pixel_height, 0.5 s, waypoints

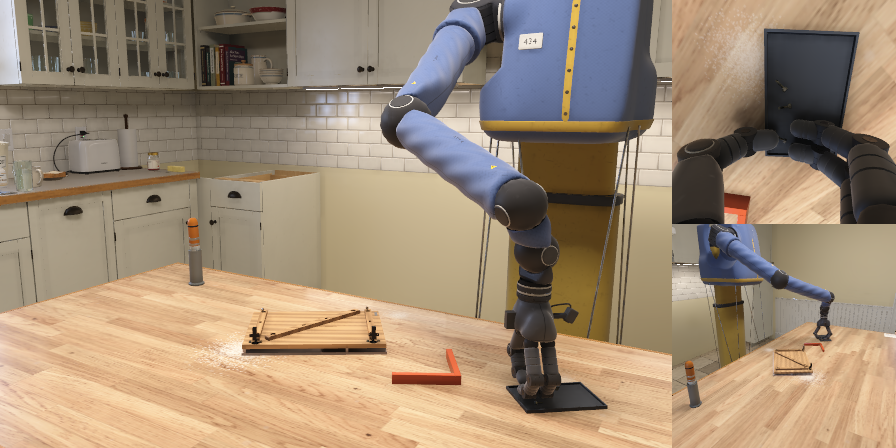R 353 514 1048, 0 100 0, 8 0 -100, 12, tips 0 -18 158, 15 16 160, -15 16 160. Base. Camera 523, 0 19 98, 100 0 0

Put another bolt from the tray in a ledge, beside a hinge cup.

R527388009500500500489t500505500i500493500m500494500 B500500500
